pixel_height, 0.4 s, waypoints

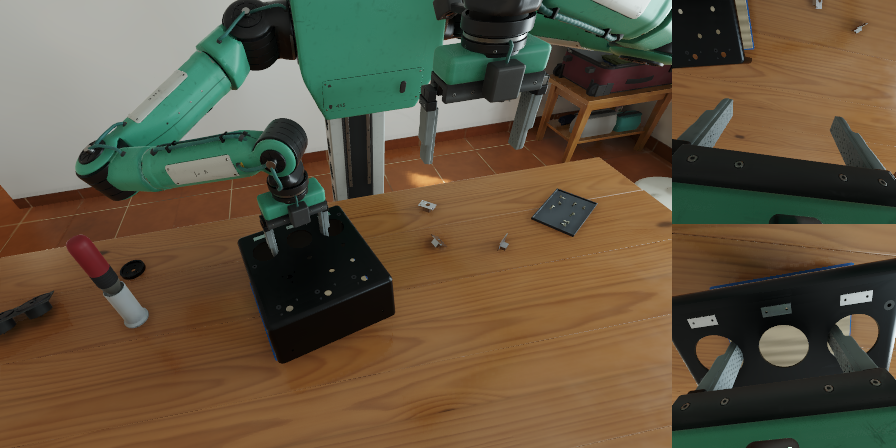R -111 499 506, -1 100 0, 91 0 42, 92. L 155 255 414, 0 100 1, 99 0 17, 110. Camera 624, -5 67 74, 100 8 0

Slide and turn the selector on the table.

R310238126500531499490 L468142370500500500500
